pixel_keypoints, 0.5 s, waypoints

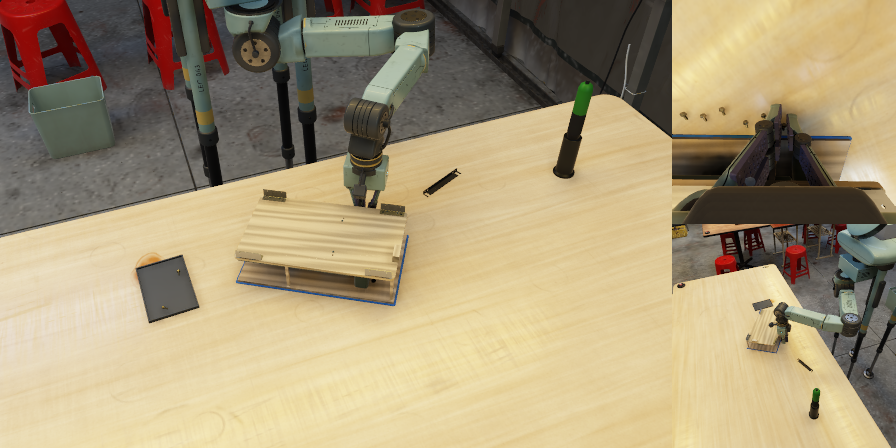R 63 -18 1389, 2 73 69, 98 12 -17, 6. Base. Camera 1713, -3 -73 -68

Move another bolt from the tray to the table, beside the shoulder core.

R529421500520485501539488499
